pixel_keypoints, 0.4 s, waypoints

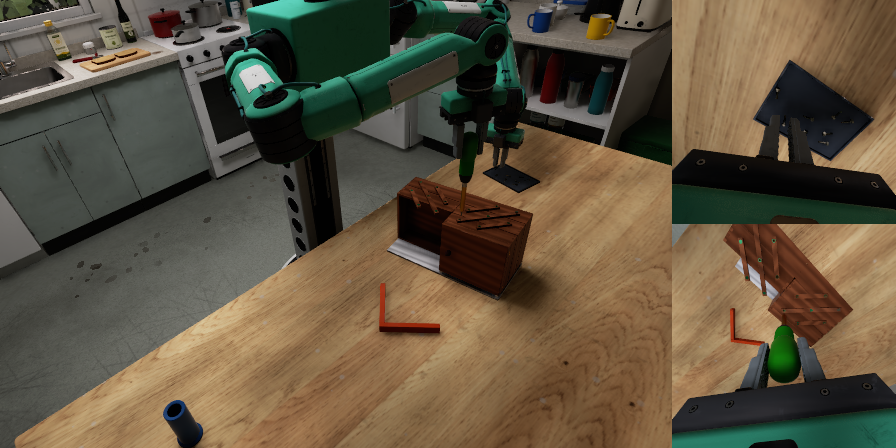R 266 -150 854, 9 78 61, 97 -21 12, 34. L 528 -197 1372, 10 78 61, 79 31 -52, 11. Base. Camera 1544, -10 -78 -61

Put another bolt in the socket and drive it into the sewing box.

R634309515624395516632393511 L665366508665417508655414507 B500501500
